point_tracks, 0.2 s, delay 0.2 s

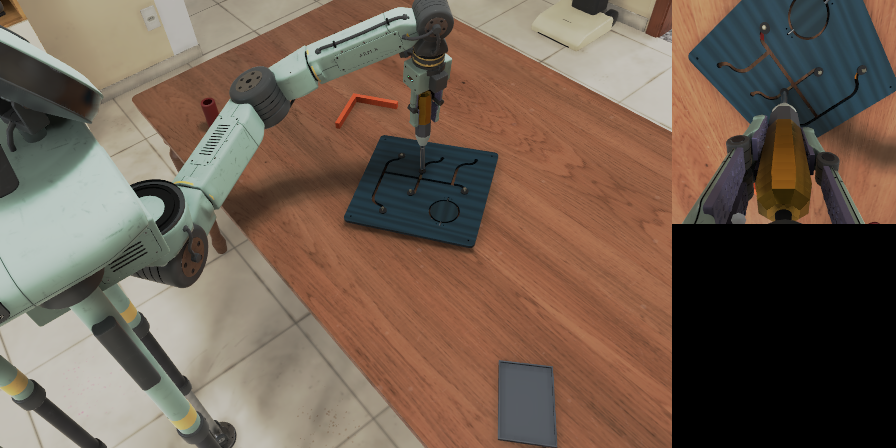R 190 -240 1256, 5 58 81, -84 47 -28, 33. Base. Camera 1014, -11 -64 -76
0: (426.1, 69.6, 1.158)
1: (431.3, 108.4, 1.263)
2: (412.1, 118.4, 1.248)
base: (0.000, 0.000, 0.000)

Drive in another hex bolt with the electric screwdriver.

0: (426.1, 71.4, 1.163)
1: (425.3, 113.4, 1.263)
2: (418.0, 117.1, 1.257)
